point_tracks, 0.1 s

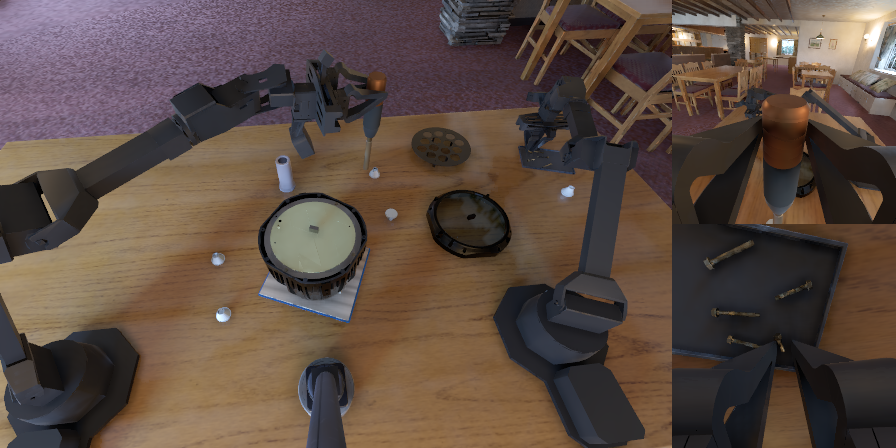R 606 -238 966, 0 61 80, -100 2 -1, 12. L 66 -213 496, 97 -12 22, 23 79 -57, 31. Head -6 54. Camera 659, 0 -59 -81
0: (549.9, 112.8, 0.870)
1: (533.8, 146.8, 0.966)
2: (523.7, 147.0, 0.966)
10: (301.8, 93.1, 0.470)
11: (380.8, 99.6, 0.482)
12: (371.2, 82.4, 0.511)
head: (-0.106, 0.945)

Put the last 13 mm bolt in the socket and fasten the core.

0: (551.5, 110.3, 0.864)
1: (535.0, 144.7, 0.960)
2: (524.9, 144.9, 0.960)
10: (301.7, 93.0, 0.470)
11: (380.2, 98.6, 0.483)
12: (371.6, 83.0, 0.509)
